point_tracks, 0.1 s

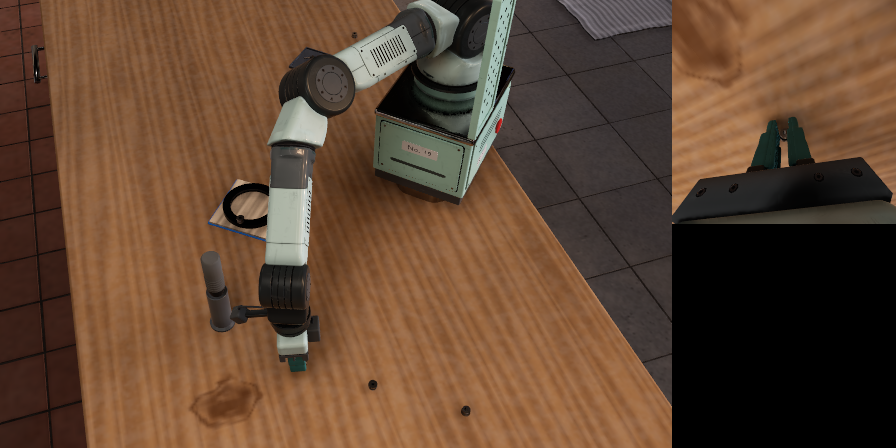R -69 243 1316, 5 66 75, -5 -75 66, 15. Camera 1928, 0 -66 -75
0: (290.3, 321.5, 1.225)
1: (296.9, 367.2, 1.304)
2: (296.5, 350.1, 1.327)

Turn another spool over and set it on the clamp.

0: (280.6, 323.8, 1.229)
1: (296.3, 366.8, 1.309)
2: (296.0, 352.6, 1.328)
